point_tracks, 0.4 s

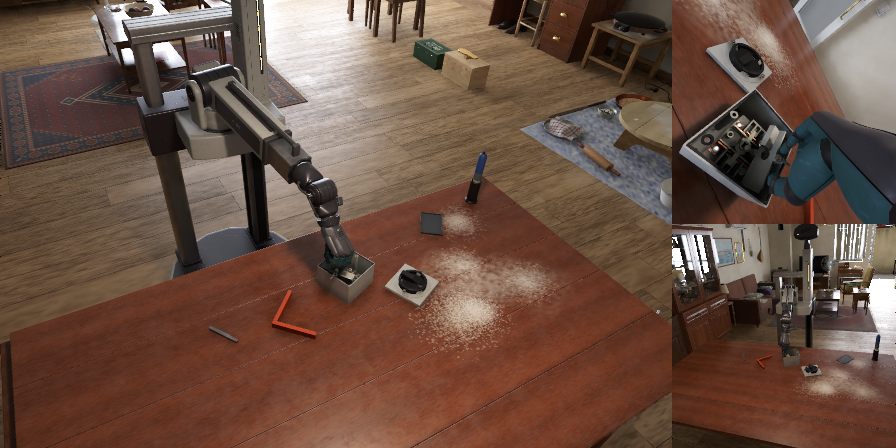R -2 121 1460, -27 77 58, 75 55 -38, 15, tips 15 24 122, 16 71 122, 7 36 86, -8 31 78, -18 32 70. Base. Camera 1919, 3 -75 -66
0: (345.7, 233.1, 1.391)
1: (329.9, 260.4, 1.466)
2: (338.6, 267.2, 1.453)
3: (0.015, 0.024, 0.122)
4: (0.016, 0.071, 0.122)
5: (0.007, 0.036, 0.086)
6: (-0.008, 0.031, 0.078)
7: (-0.018, 0.032, 0.070)
base: (0.000, 0.000, 0.000)

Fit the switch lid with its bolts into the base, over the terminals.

0: (350.8, 224.8, 1.404)
1: (332.8, 256.2, 1.461)
2: (343.2, 262.9, 1.445)
3: (0.015, 0.021, 0.122)
4: (0.015, 0.074, 0.123)
7: (-0.018, 0.032, 0.071)
